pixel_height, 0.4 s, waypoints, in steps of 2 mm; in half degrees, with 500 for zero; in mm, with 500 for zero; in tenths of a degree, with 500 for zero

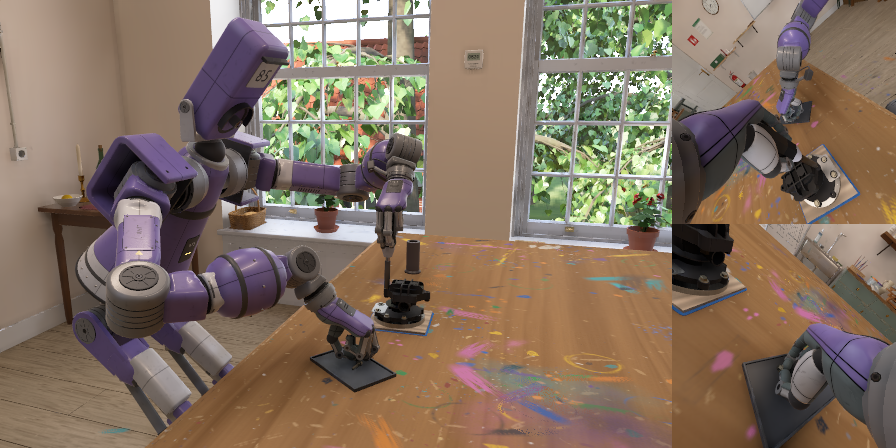R 31 498 954, 1 100 0, 98 -1 -20, 0, tips 18 40 105, 19 54 107, 6 45 63, -10 43 56. L 116 308 1161, 5 100 -4, 35 2 94, 20, tips 11 -30 124, 24 -66 125, 5 -64 124, -10 -43 56. Base. Camera 1256, 0 22 97, 100 1 0

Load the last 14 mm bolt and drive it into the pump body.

R354363378500500500500t501505498i501495498m500500500r500499501 L389243471501500500485t506466485i497518494m500515494r500500500 B500500500
